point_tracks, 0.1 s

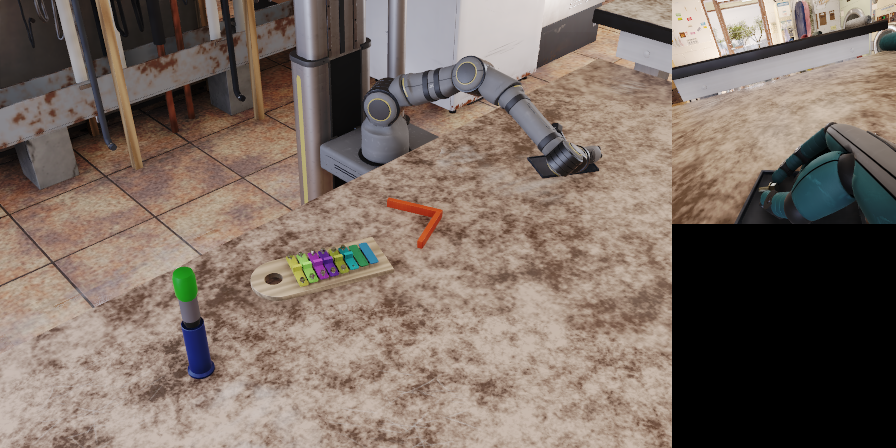R 612 -176 1866, -6 -4 100, 100 -8 5, 4, tips 13 27 104, 13 51 106, 6 36 62. Base. Camera 967, -3 -82 -58
0: (596.6, 150.8, 1.746)
1: (572.5, 153.7, 1.865)
2: (581.9, 153.0, 1.866)
3: (0.013, 0.027, 0.104)
4: (0.013, 0.051, 0.106)
5: (0.006, 0.036, 0.062)
base: (0.000, 0.000, 0.000)

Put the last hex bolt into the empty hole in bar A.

0: (594.9, 150.6, 1.746)
1: (571.9, 153.5, 1.865)
2: (581.3, 152.9, 1.866)
